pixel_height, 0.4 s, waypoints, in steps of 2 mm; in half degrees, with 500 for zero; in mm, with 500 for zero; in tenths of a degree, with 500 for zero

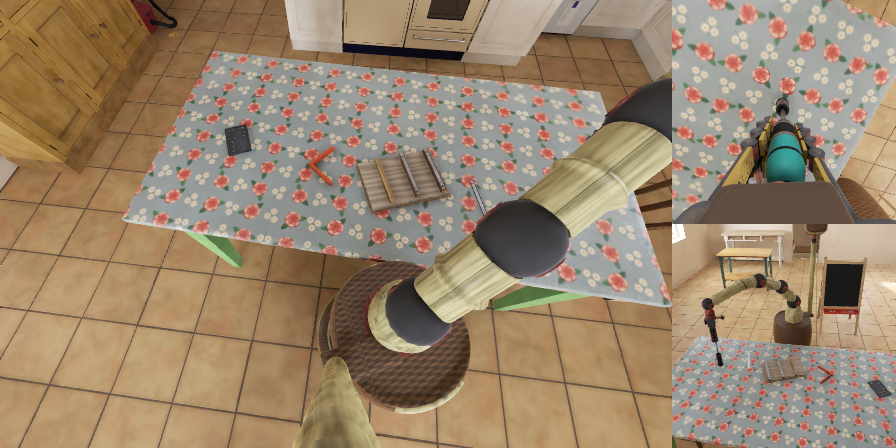R 762 606 509, 2 100 -2, 23 -2 -97, 34. Base. Camera 1633, 0 91 40, 100 0 0

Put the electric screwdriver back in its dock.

R579160482500500500466 B500500500
